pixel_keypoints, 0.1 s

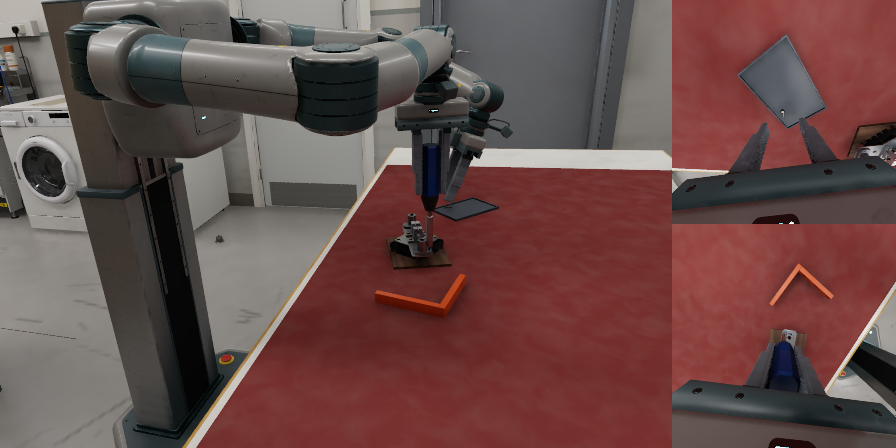R 184 -72 979, 6 92 38, -100 6 1, 34. L 291 -82 1324, -29 89 34, 6 37 -93, 56. Base. Camera 488, -6 -92 -38

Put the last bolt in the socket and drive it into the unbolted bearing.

R593351499603441500581444500 L626388500611455515607449487 B500500500
